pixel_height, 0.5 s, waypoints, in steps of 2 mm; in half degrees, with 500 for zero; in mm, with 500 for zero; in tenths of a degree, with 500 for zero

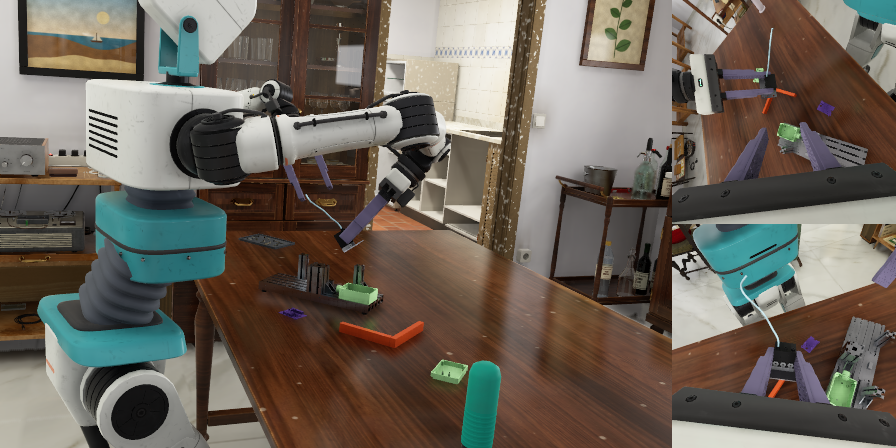R 48 333 1419, -63 77 -14, 7 24 97, 35. L -30 265 1573, 42 78 -47, -89 46 -3, 57. Base. Camera 1292, 2 21 98, 100 -7 0

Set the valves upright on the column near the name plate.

R347218492479541505490 L332194513496520488500 B500500500
